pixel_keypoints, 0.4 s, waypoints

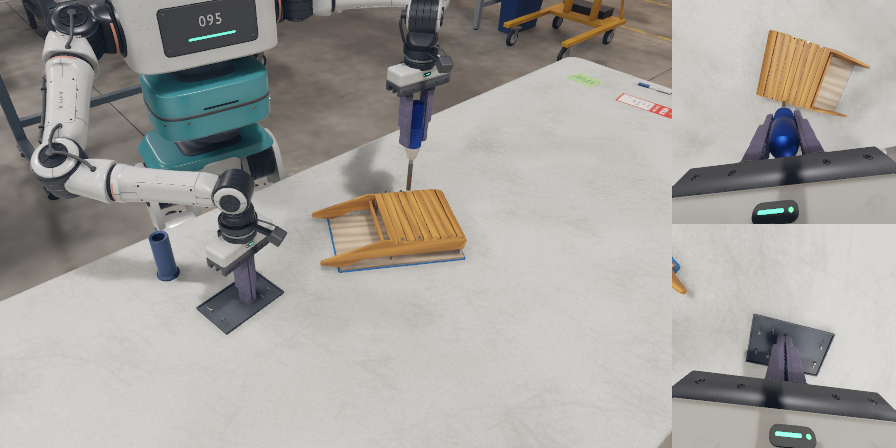R -176 143 1081, -2 76 64, -60 51 -62, 2. L 168 -189 1178, 1 78 62, -84 34 -41, 37. Base. Camera 809, 0 -77 -63

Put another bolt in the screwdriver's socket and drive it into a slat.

R405531494414594493409602496 L580294502567376504584367500 B500500500
